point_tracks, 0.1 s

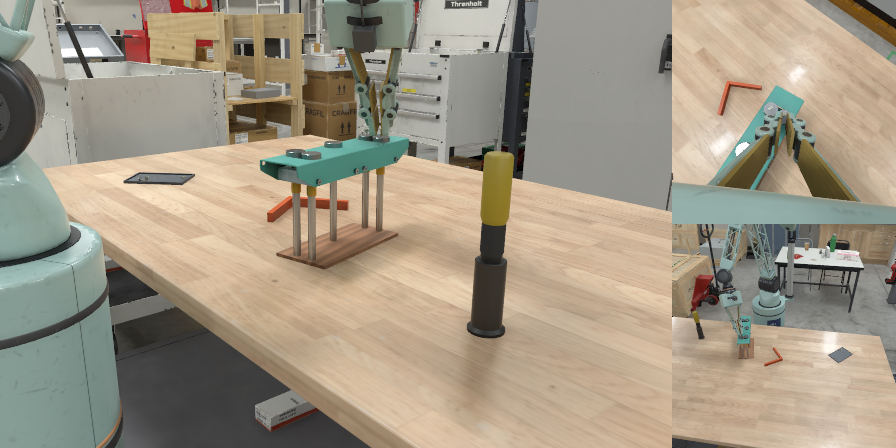R 76 -179 1115, 12 70 71, 97 8 -24, 8. Base. Camera 371, 0 -96 -30
0: (373.4, 58.3, 1.030)
1: (370.8, 118.8, 1.119)
2: (386.7, 119.5, 1.112)
base: (0.000, 0.000, 0.000)

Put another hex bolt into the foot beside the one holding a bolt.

0: (373.3, 59.7, 1.031)
1: (373.0, 120.2, 1.119)
2: (384.6, 120.7, 1.114)
